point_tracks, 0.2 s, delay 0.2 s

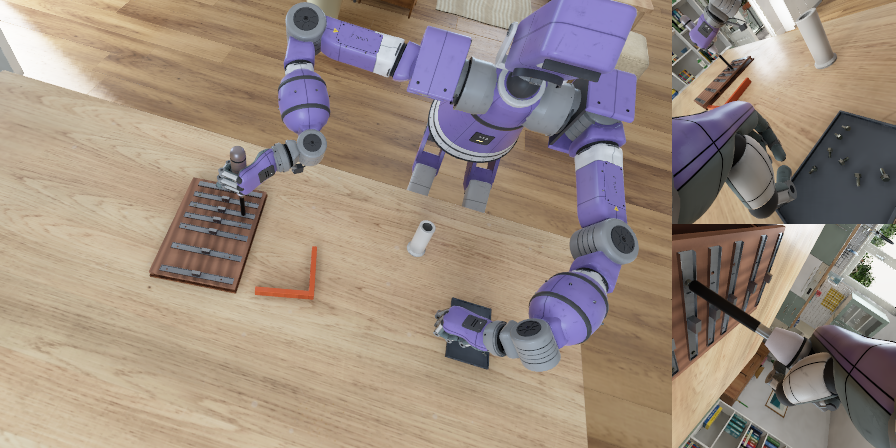R -271 -115 962, -97 -20 13, -24 83 -51, 0, tips 36 63 102, 20 36 70, 5 35 69, -9 32 64. L 248 244 955, -17 54 82, 74 62 -26, 1, tips 17 -35 107, 18 -59 108, 6 -43 74, -10 -40 66. Base. Camera 902, 13 -58 -81
0: (264.3, 181.1, 0.947)
1: (214.6, 167.5, 0.967)
2: (211.2, 174.4, 0.957)
3: (0.036, 0.063, 0.102)
4: (0.020, 0.036, 0.070)
5: (0.005, 0.035, 0.069)
6: (-0.009, 0.032, 0.064)
10: (471.1, 313.6, 0.857)
11: (451.6, 337.1, 0.953)
12: (444.0, 330.7, 0.958)
13: (0.017, -0.035, 0.107)
14: (0.018, -0.059, 0.108)
15: (0.006, -0.043, 0.074)
16: (-0.010, -0.040, 0.066)
base: (0.000, 0.000, 0.000)

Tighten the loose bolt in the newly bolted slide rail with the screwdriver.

0: (264.1, 181.3, 0.949)
1: (214.5, 167.9, 0.970)
2: (211.1, 174.8, 0.959)
3: (0.035, 0.066, 0.101)
4: (0.021, 0.046, 0.057)
5: (0.005, 0.043, 0.059)
6: (-0.010, 0.041, 0.053)
10: (471.3, 313.6, 0.856)
11: (451.7, 337.1, 0.952)
12: (444.1, 330.7, 0.958)
13: (0.018, -0.036, 0.107)
